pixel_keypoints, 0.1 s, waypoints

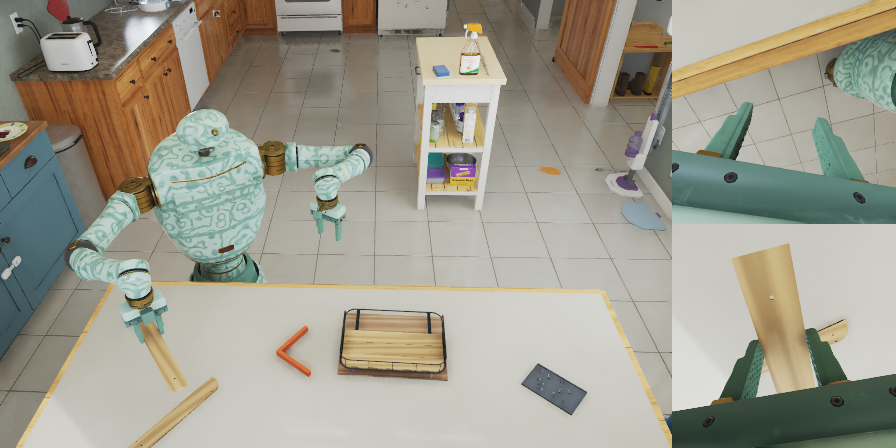R -505 300 1472, 1 82 57, 82 -33 46, 44. L -22 32 1821, 4 80 60, -83 -31 47, 62. Base. Camera 1305, -4 -80 -60

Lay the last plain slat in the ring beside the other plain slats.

R343599517342655514359640516 L491469500 B500500500
